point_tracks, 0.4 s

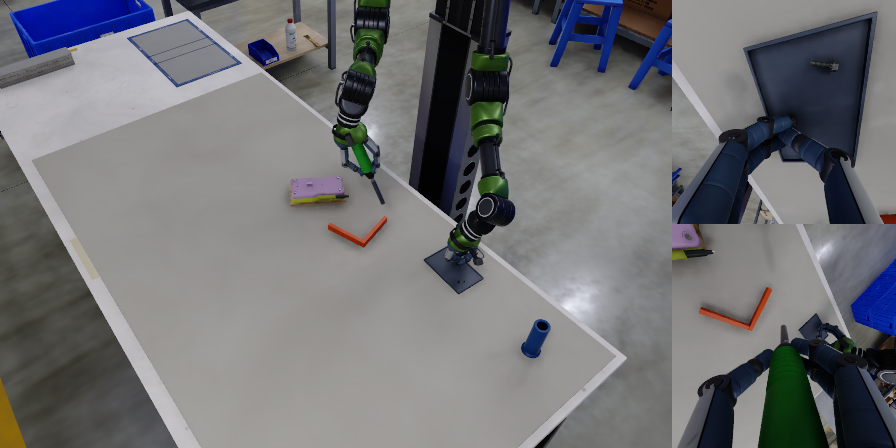R 84 -152 1504, 41 74 53, 91 -32 -27, 16, tips 0 -17 146, 12 16 146, -12 17 146. L 353 99 1578, 8 50 86, -95 30 -9, 0, tips 0 2 143, 12 -1 145, -12 -2 146. Base. Camera 1995, 0 -69 -73
0: (348.2, 131.1, 1.440)
1: (359.7, 169.8, 1.509)
2: (372.0, 165.2, 1.499)
3: (0.000, -0.017, 0.146)
4: (0.012, 0.016, 0.146)
5: (-0.012, 0.017, 0.146)
10: (463.4, 237.5, 1.474)
11: (454.9, 258.6, 1.577)
12: (461.4, 256.5, 1.579)
13: (0.000, 0.002, 0.143)
14: (0.012, -0.001, 0.145)
15: (-0.012, -0.002, 0.146)
base: (0.000, 0.000, 0.000)

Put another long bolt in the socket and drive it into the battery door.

0: (348.2, 130.9, 1.440)
1: (362.2, 168.7, 1.506)
2: (369.4, 166.0, 1.500)
3: (0.000, -0.007, 0.142)
4: (0.012, 0.010, 0.145)
5: (-0.012, 0.007, 0.143)
10: (463.5, 237.3, 1.474)
11: (455.0, 258.4, 1.576)
12: (461.4, 256.2, 1.578)
13: (0.000, -0.021, 0.127)
14: (0.012, 0.018, 0.134)
15: (-0.012, 0.019, 0.134)
